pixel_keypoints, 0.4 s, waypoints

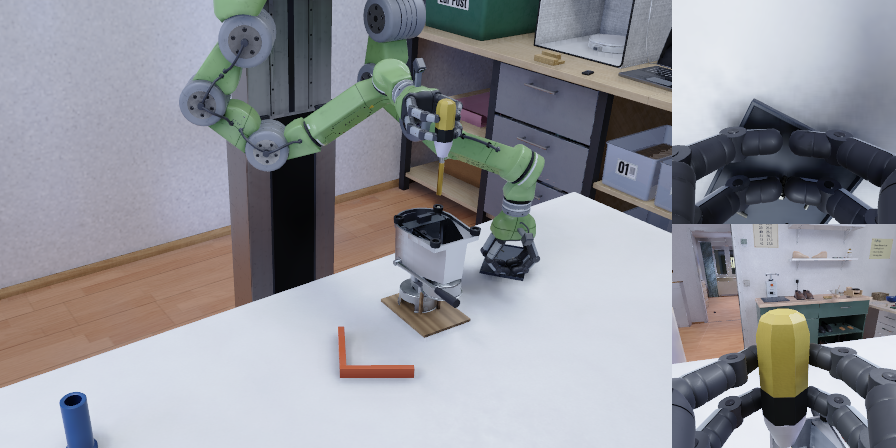R 204 -186 1406, 35 49 -80, -94 14 -32, 26, tips 18 -21 146, 18 21 145, -18 21 146, -18 -21 145. L 382 106 1660, -2 90 44, -99 4 -12, 3, tips 18 10 128, 18 -9 129, -18 -8 129, -18 8 129. Base. Camera 1597, 1 -89 -45

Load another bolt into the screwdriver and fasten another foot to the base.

R579317500614351498600353502t500532484i501454470m501453469r501544474 L676500501665571502672570501t500499502i500501500m500501500r500499500 B500500500
